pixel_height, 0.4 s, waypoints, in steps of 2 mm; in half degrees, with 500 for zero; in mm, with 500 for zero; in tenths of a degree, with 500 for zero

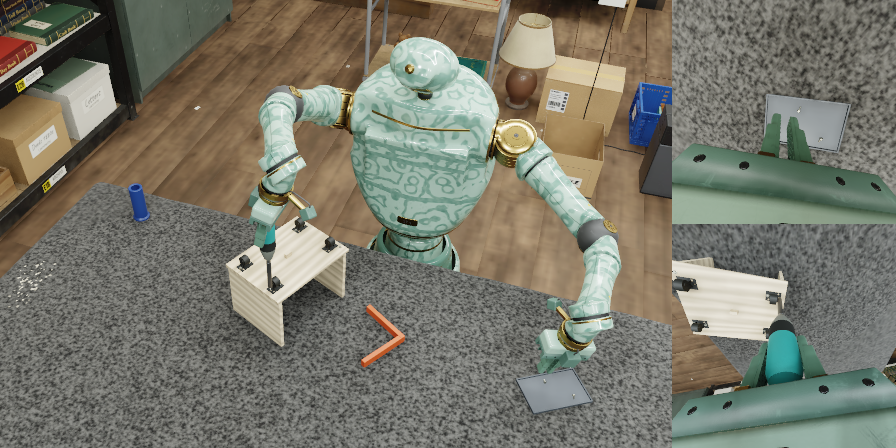R -138 983 1072, -23 97 8, -33 0 -94, 37. L 497 1250 932, -19 97 12, 98 18 10, 11. Base. Camera 2087, 1 66 75, 100 -2 0

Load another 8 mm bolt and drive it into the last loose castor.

R263233553500500500463 L574388403486520480500 B500500500
